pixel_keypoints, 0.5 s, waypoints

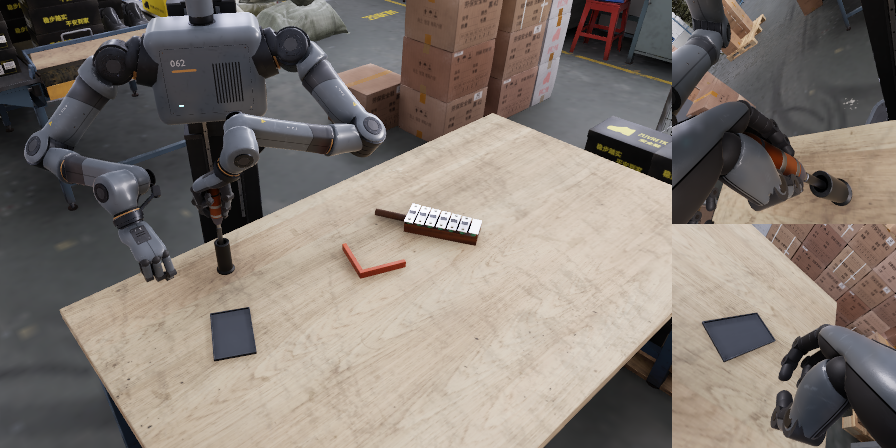R -403 119 1293, 0 81 59, 65 44 -61, 3, tips 17 33 107, 25 60 109, 6 44 75, -13 41 67. L -298 -33 1402, 2 83 56, 94 17 -29, 21, tips 19 -26 124, 25 -64 124, 6 -63 123, -14 -43 56. Base. Camera 991, -1 -81 -59

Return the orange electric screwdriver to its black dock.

R314514500323573498326579502t500500501i500500500m500500499r500500499 L375438519386501519378498516t503467488i499516494m500515493r500500500 B500500500
